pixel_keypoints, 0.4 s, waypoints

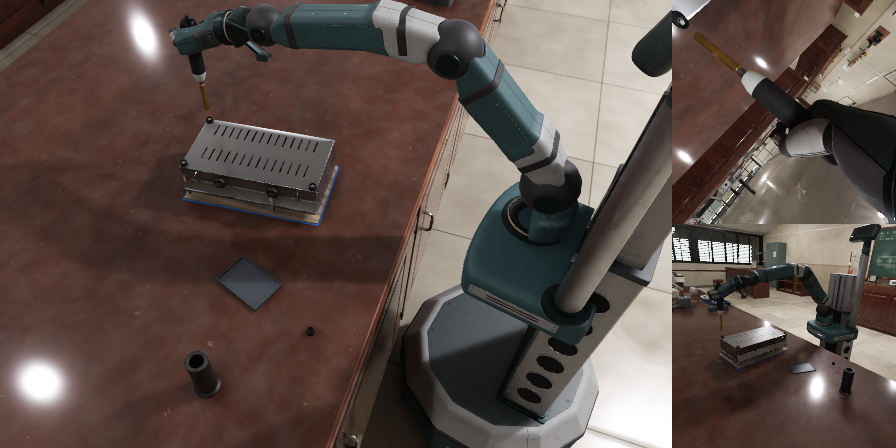R -328 -413 1164, -52 -52 68, -82 53 -22, 0, tips 36 65 102, 19 36 72, 5 35 70. Base. Camera 944, -1 -63 -78

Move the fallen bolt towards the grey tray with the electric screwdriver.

R365233499349205499341212499t497510494i502508481m501509483 B500500500
